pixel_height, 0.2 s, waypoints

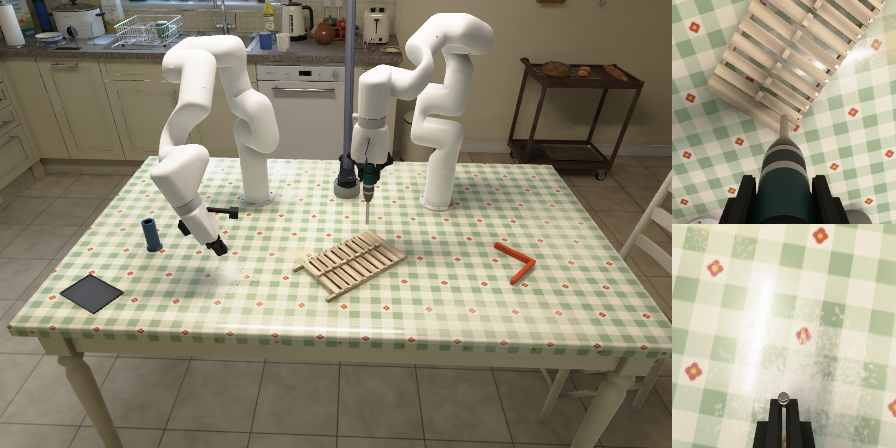R -326 791 1033, 37 93 5, 14 0 -99, 2. L 99 629 1170, 0 100 0, -95 0 31, 34. Camera 891, 0 57 82, 100 -1 0

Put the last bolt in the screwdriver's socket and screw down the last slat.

R236246101502495490498 L368172264501500498466
